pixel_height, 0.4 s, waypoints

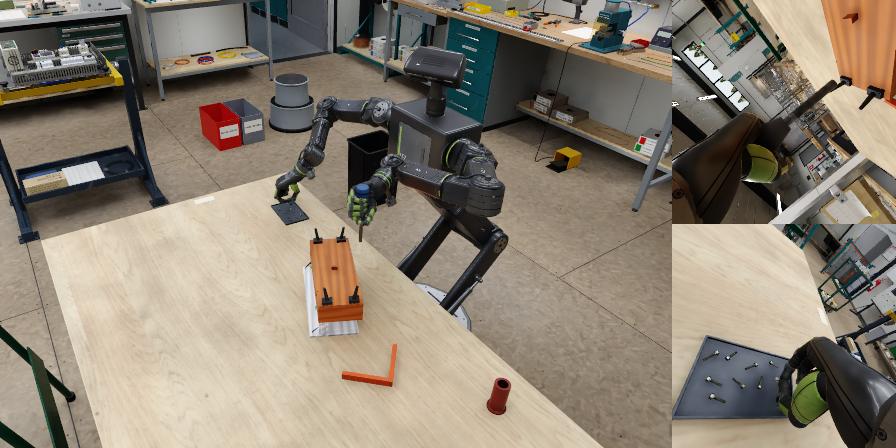R -175 1082 1735, -3 100 0, -99 -3 -13, 0, tips 18 39 106, 19 52 108, 6 45 63, -10 43 56, -22 42 51. L 90 772 1150, 6 12 -99, 98 -18 4, 0, tips 15 -44 124, 17 -53 123, 6 -42 79, -10 -38 77, -22 -37 74. Base. Camera 1103, 1 56 83, 100 -2 0

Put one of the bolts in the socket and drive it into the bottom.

R285206002500500500501t501504499i501497498m500500500r499500500l500500500 L364221331500500500500t501489496i502512494m500498494r500498489l501498485 B500499500
